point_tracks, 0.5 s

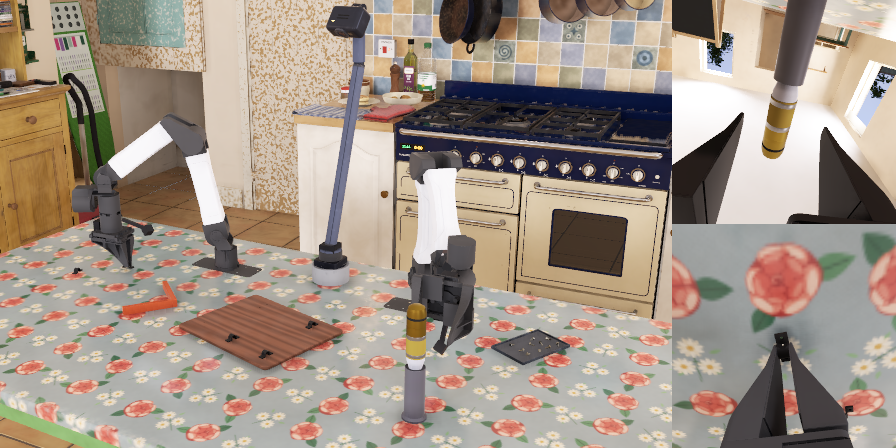R -573 106 2255, -1 94 35, -36 32 -88, 11. L 181 217 1573, -45 33 -83, 89 15 -42, 75. Camera 1600, -1 -95 -32
0: (123.4, 220.5, 2.213)
1: (130.1, 259.4, 2.268)
2: (123.5, 263.5, 2.241)
10: (449.8, 310.3, 1.672)
11: (452.7, 341.3, 1.553)
12: (406.2, 331.2, 1.593)

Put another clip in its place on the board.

0: (120.1, 213.8, 2.158)
1: (125.0, 254.1, 2.212)
2: (119.7, 257.9, 2.185)
10: (449.9, 310.3, 1.672)
11: (452.7, 341.3, 1.552)
12: (406.2, 331.2, 1.593)
